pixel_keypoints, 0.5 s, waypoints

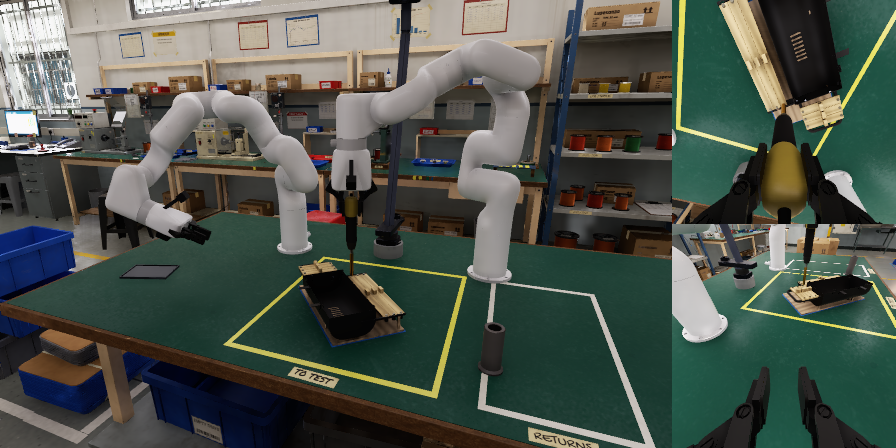R -408 33 1225, 91 41 6, -8 30 -95, 30. L 40 -46 1076, 1 96 30, -100 0 4, 34. Camera 530, -2 -95 -30

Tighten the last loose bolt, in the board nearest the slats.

R327491500367511500361519500 L514405500511473500518473501
